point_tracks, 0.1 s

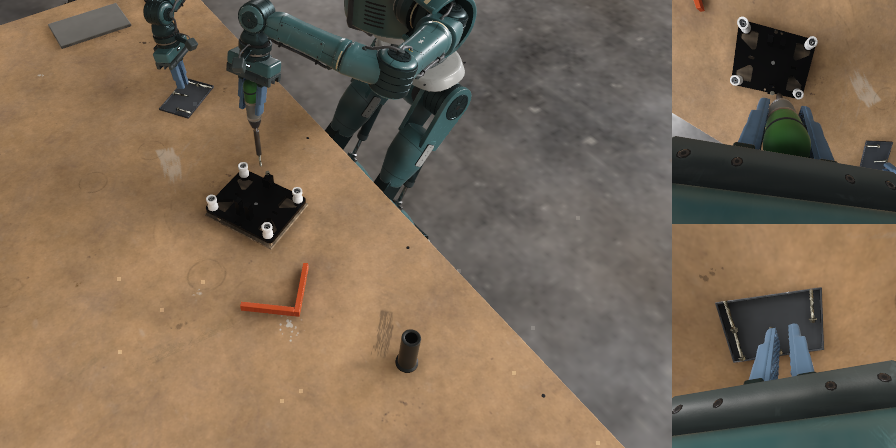R -431 -397 1825, 12 71 69, -29 69 -66, 13. L -188 -263 1454, -13 78 62, -86 -40 32, 33. Base. Camera 1256, 0 -62 -78
0: (168.2, 42.6, 1.742)
1: (183.7, 78.0, 1.836)
2: (178.4, 84.4, 1.814)
10: (253.6, 54.7, 1.379)
11: (240.9, 101.0, 1.462)
12: (260.2, 109.2, 1.445)
base: (0.000, 0.000, 0.000)

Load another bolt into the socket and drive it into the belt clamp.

0: (167.7, 45.3, 1.756)
1: (179.2, 77.7, 1.858)
2: (174.8, 84.8, 1.838)
10: (255.7, 62.0, 1.377)
11: (248.8, 110.4, 1.454)
12: (256.3, 113.6, 1.448)
